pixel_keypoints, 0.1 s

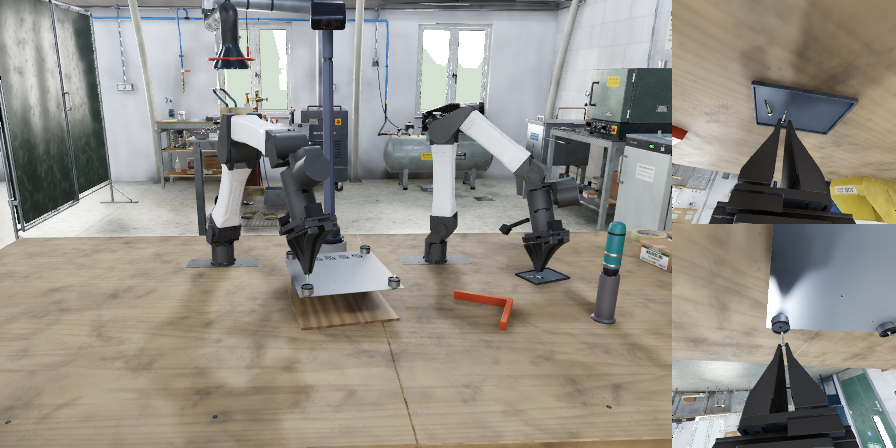R -58 90 1047, 25 96 -12, 83 -15 53, 6. L 526 114 1349, 13 99 -10, 94 -9 34, 9. Camera 502, 0 -96 -27

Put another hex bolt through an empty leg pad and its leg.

R456480500466567501474564498 L692499502703566502695568502
